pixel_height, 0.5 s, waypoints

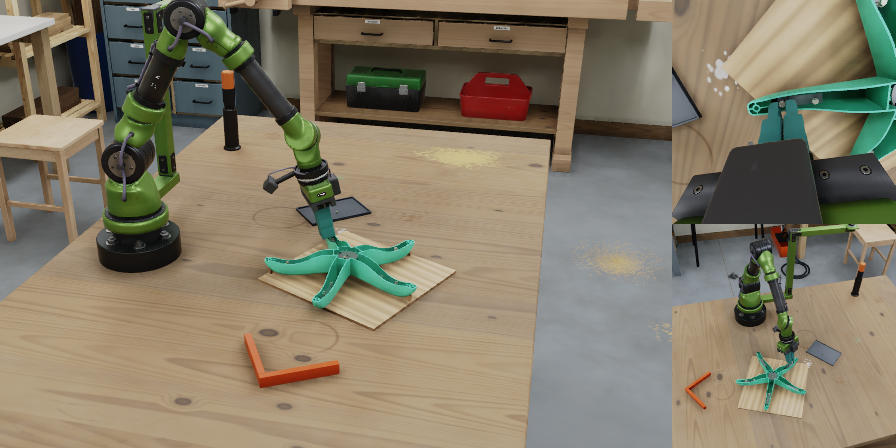R -24 762 1543, 20 98 7, 28 1 -96, 6. Camera 809, 0 44 90, 100 1 0

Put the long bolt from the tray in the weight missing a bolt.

R327230047499500498494
